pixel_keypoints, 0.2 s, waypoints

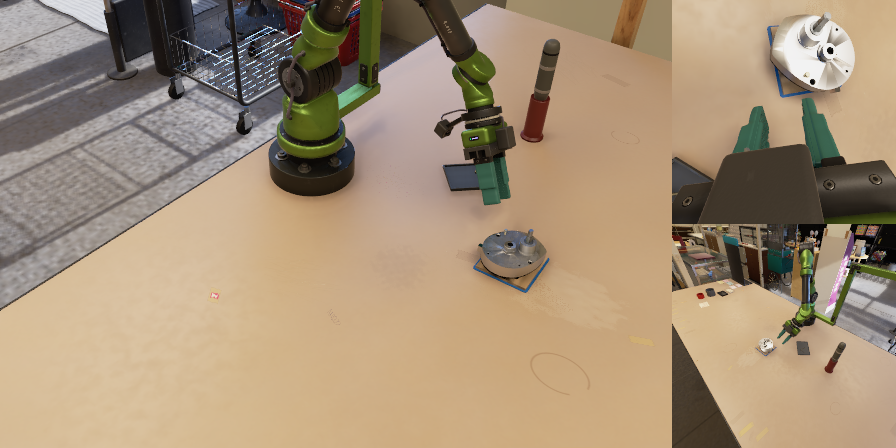R 282 -51 1218, 21 97 13, -57 23 -79, 36. Camera 841, 0 -75 -66

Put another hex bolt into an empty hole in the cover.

R643347514657444515654449508
